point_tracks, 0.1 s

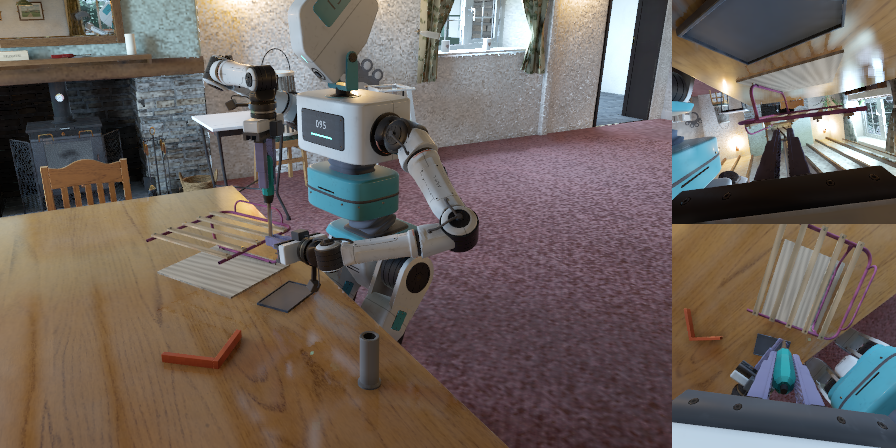R -176 -109 1512, 2 94 34, 39 -32 86, 28. L -166 43 1558, -59 -12 80, -80 22 -56, 12. Base. Camera 1477, -2 -94 -35
0: (263.7, 134.3, 1.471)
1: (261.8, 183.0, 1.491)
2: (271.0, 178.1, 1.533)
10: (296.5, 246.1, 1.462)
11: (267.1, 240.5, 1.549)
12: (277.3, 237.7, 1.567)
base: (0.000, 0.000, 0.000)

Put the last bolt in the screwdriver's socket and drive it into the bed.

0: (263.7, 131.8, 1.470)
1: (264.6, 179.1, 1.503)
2: (268.4, 177.1, 1.520)
10: (298.1, 246.7, 1.458)
11: (268.5, 241.1, 1.545)
12: (278.8, 238.3, 1.563)
